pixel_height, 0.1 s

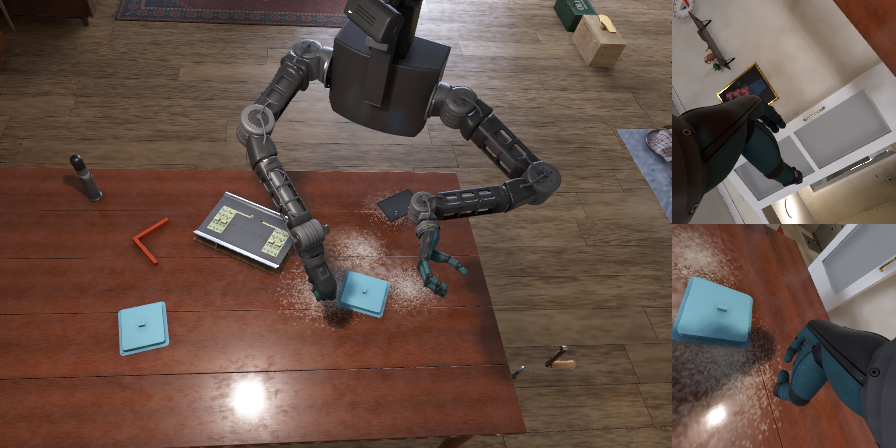R 52 1316 723, -21 98 5, 68 18 -71, 7, tips 17 31 106, 18 63 108, 7 43 74, -10 40 66. L 377 1058 624, 69 1 -73, 73 0 69, 75, tips 15 -2 125, 21 -92 126, 4 -92 126, -13 -93 122. Base. Camera 1419, 6 80 59, 100 -8 0

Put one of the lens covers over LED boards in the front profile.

R333292102501483492499t500500500i500500499m500501499r500500500 L451280361500500500499t500499499i500500500m500500500r500500500
